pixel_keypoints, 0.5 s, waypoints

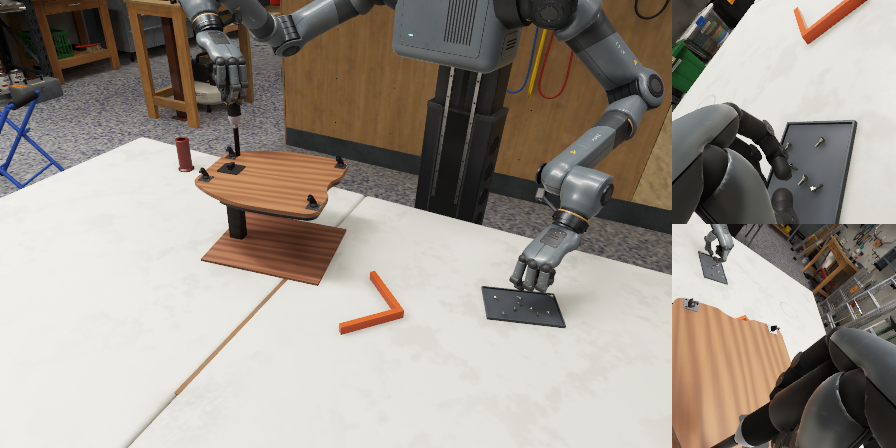R -225 -276 1024, -3 90 44, 60 37 -71, 16, tips 8 28 122, 25 63 124, 6 59 123, -14 43 57. L 390 128 943, 2 88 47, 79 -30 53, 0, tips 17 -35 107, 25 -58 109, 6 -44 75, -13 -40 67. Base. Camera 1406, 2 -84 -54

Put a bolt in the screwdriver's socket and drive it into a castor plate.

R392234508395319504399322515t512535486i499481493m500486493r500500500 L703517499694592499688598499t500500500i500501500m500500500r500500500 B500500500
